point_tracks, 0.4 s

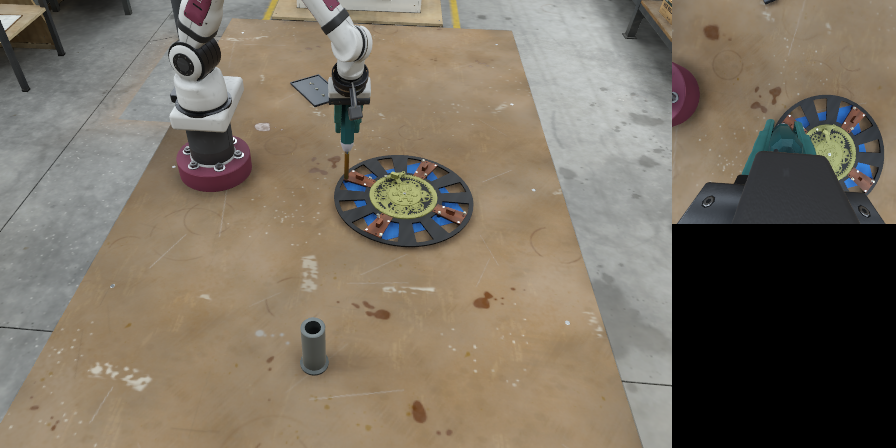R 25 -209 1169, -1 44 90, 100 -1 2, 28. Camera 1563, 0 -72 -69
0: (348.3, 89.1, 1.061)
1: (335.3, 125.9, 1.169)
2: (357.5, 125.7, 1.170)

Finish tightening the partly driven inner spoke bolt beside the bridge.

0: (373.5, 83.7, 1.079)
1: (354.5, 122.4, 1.179)
2: (363.5, 123.9, 1.182)
